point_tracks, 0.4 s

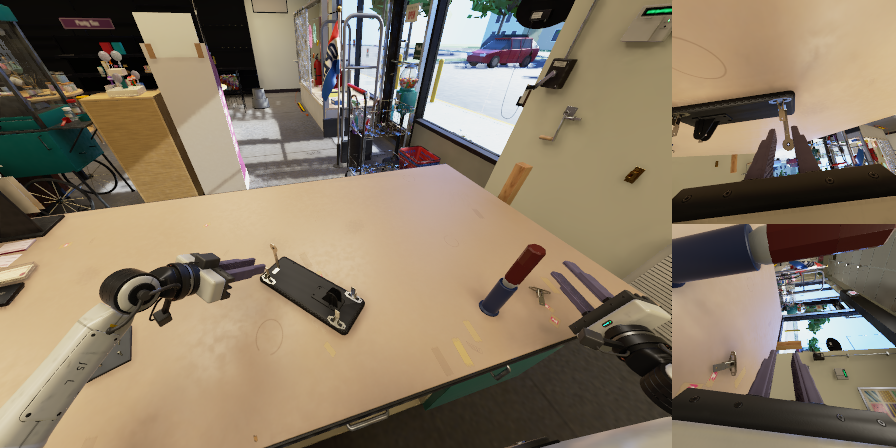R 568 118 556, 16 -53 83, 26 -79 -55, 27. L -213 111 591, 44 2 90, -84 -34 42, 28. Base. Head -14 40. Camera 568, 0 -77 -64
0: (604.4, 312.3, 0.456)
1: (556.3, 277.0, 0.569)
2: (572.0, 264.1, 0.543)
10: (211.6, 273.2, 0.483)
11: (248.0, 261.2, 0.601)
12: (260.4, 268.8, 0.581)
base: (0.000, 0.000, 0.000)
head: (-0.250, 0.692)

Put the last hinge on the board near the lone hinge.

0: (594.0, 310.8, 0.462)
1: (549.4, 281.0, 0.578)
2: (571.8, 273.8, 0.556)
10: (211.6, 273.3, 0.483)
11: (248.0, 261.2, 0.601)
12: (260.4, 268.8, 0.581)
